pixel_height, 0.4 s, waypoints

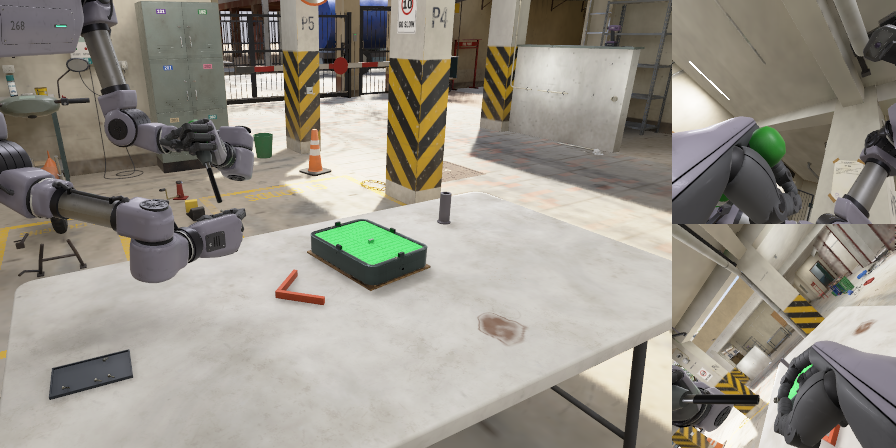R -233 352 952, -14 9 99, 99 -2 14, 0, tips 15 40 108, 21 51 109, 5 44 65, -12 42 58, -27 39 53. L -353 196 1026, -79 -13 -60, -50 71 50, 0, tips 15 -22 123, 19 -28 114, 5 -43 76, -11 -39 75, -27 -36 73. Base. Camera 641, 0 37 93, 100 1 0

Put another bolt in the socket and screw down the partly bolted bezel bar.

R222206303473516503500t502503499i500496497m500500500r500500500l500500500 L168133445500500499500t505482497i499515487m500501496r500499491l500499486
